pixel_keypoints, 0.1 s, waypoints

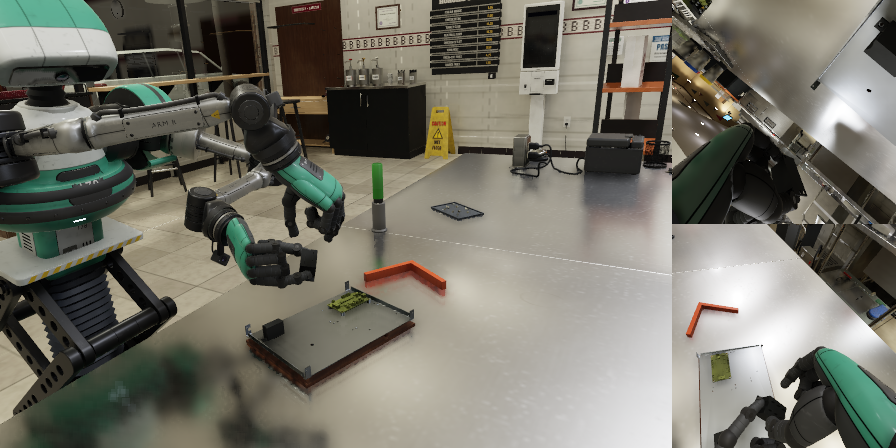R -37 13 753, -14 82 56, 99 14 6, 24, tips 15 19 124, 15 73 125, 6 43 74, -10 40 66, -21 39 60. L -50 65 771, 100 5 -3, 6 -66 75, 18, tips 14 -24 124, 14 -69 125, 6 -45 63, -10 -43 56, -21 -41 51. Base. Camera 484, -6 -94 -32

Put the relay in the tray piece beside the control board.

R484425513459521511489527511t500499500i500501500m500500500r500500500l500500500 L393552499468552492467567506t502480495i503520494m500500501r500501501l500500500 B501500500
